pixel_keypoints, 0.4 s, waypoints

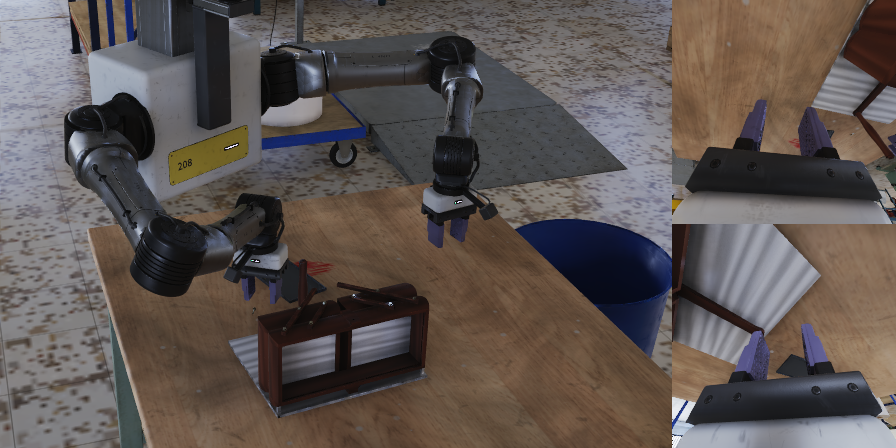R -143 133 2039, 1 88 47, -96 -12 25, 42. L 218 23 2060, -3 89 46, -87 21 -45, 42. Base. Camera 1174, 2 -89 -46

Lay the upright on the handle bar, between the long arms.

R431499455452589453423579459 L614434500596521500622511500 B500500500
